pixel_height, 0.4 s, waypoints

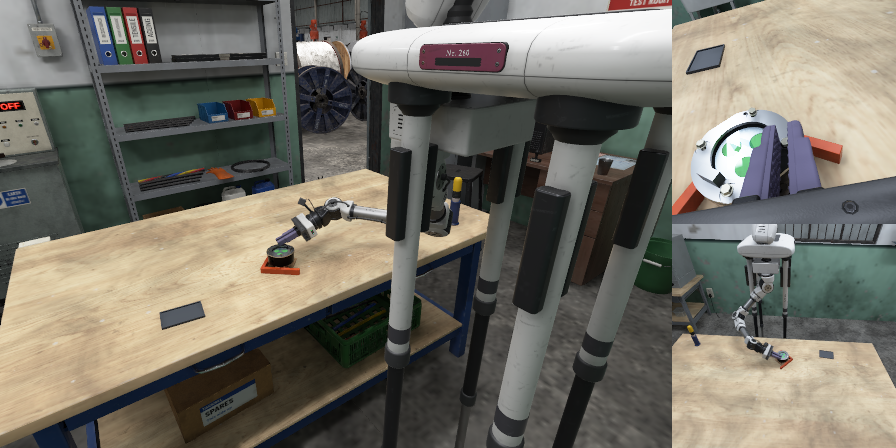R -208 605 1173, -85 36 -38, -41 -3 91, 8. Base. Camera 678, -1 42 91, 100 2 0

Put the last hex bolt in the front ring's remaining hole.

R279240073500500500515
